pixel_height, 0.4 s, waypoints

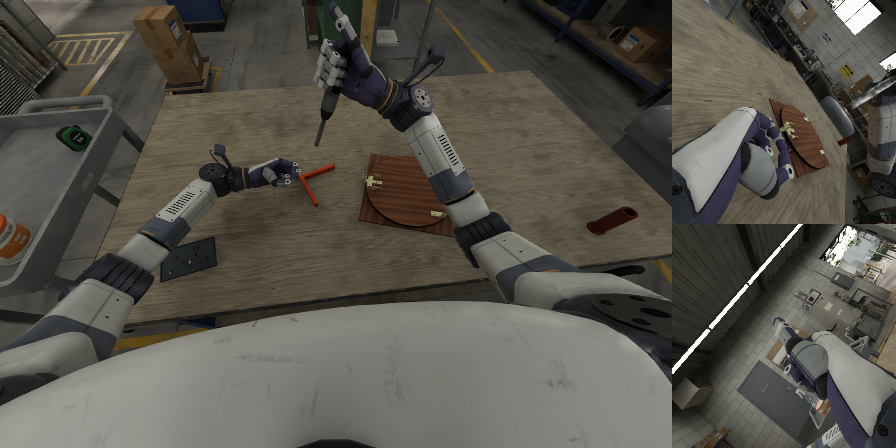R -28 187 416, -69 -36 -62, -56 -26 78, 0, tips 66 95 79, 21 39 72, 5 34 66, -11 33 65, -29 43 72. L -106 494 427, 91 12 -40, -38 -12 -92, 0, tips 18 -40 106, 20 -53 108, 7 -44 66, -10 -42 59, -22 -41 53. Base. Camera 611, 0 87 50, 100 0 0

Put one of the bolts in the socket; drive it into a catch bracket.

R318059425500500500500t498501500i500501496m500503495r500502496l500500498 L305175119492492496500t501497499i500503499m500500500r499500501l501501500 B500500500
